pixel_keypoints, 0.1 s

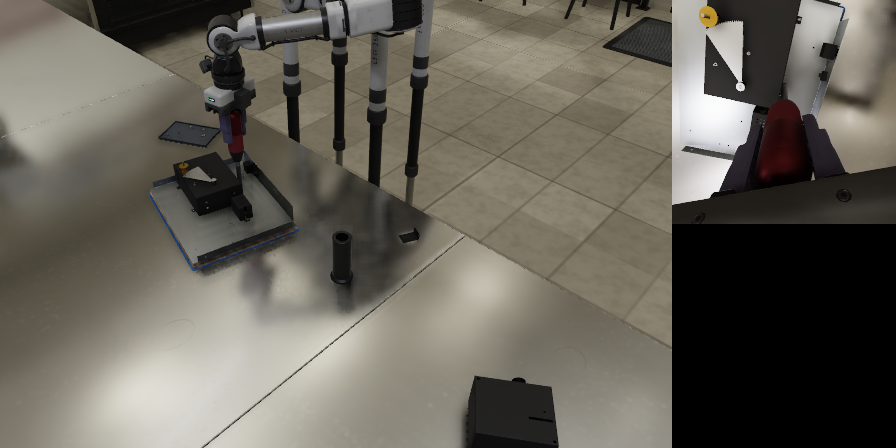R -227 -203 1283, -2 77 64, 55 -52 65, 35. Base. Camera 856, 0 -77 -64

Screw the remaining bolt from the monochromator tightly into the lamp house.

R393287498391367500404355496 B500500500
